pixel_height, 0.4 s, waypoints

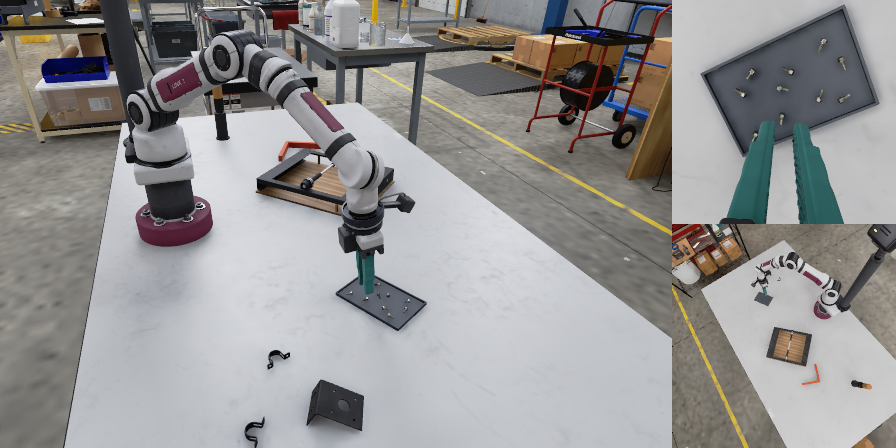R 62 524 655, 9 99 12, 33 8 -94, 15. Camera 575, 1 52 86, 100 -1 0

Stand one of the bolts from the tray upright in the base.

R370283043486508510500
